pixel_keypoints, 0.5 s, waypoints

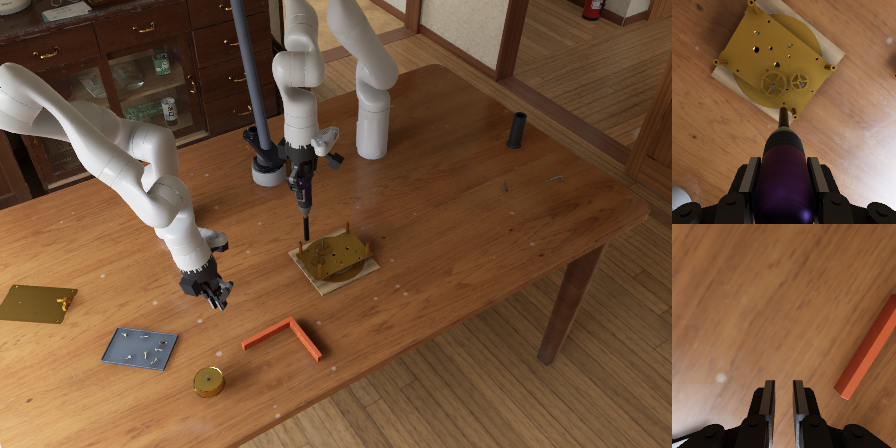R -269 171 1418, 20 69 69, 90 16 -42, 13. L -75 -87 1476, 0 72 69, -37 64 -67, 33. Camera 1194, 0 -72 -69

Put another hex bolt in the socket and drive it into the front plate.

R324572487329639467341641474 L466390506466455514469447499
